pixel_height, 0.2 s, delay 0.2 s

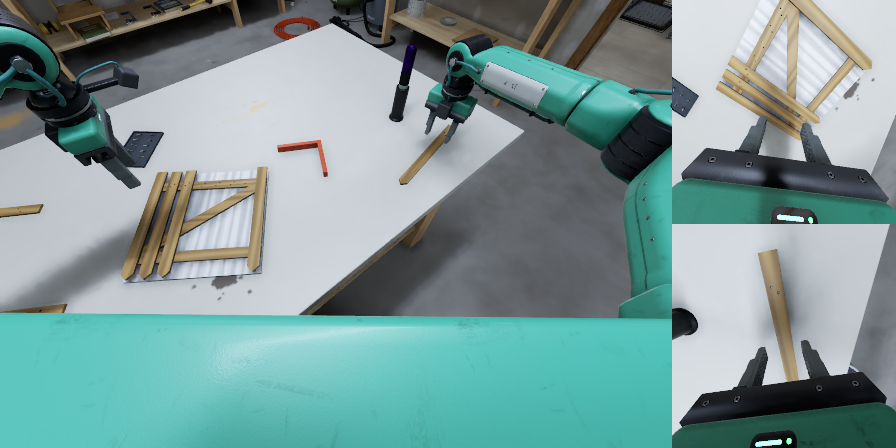R 292 513 613, 0 100 -1, 77 -1 -63, 50. L -386 370 340, 0 100 0, 49 0 -87, 50. Base. Camera 572, 0 86 52, 100 0 0

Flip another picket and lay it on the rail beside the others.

R432146019500500500500 L128170202
